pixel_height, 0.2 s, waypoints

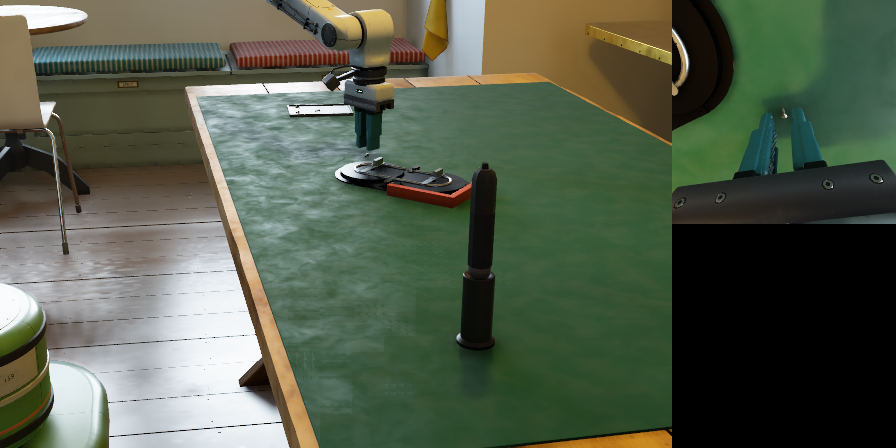R 66 548 1997, 0 100 0, -66 0 75, 19. Base. Camera 578, 0 34 94, 100 0 0

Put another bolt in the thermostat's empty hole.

R367144025500500500497 B500500500
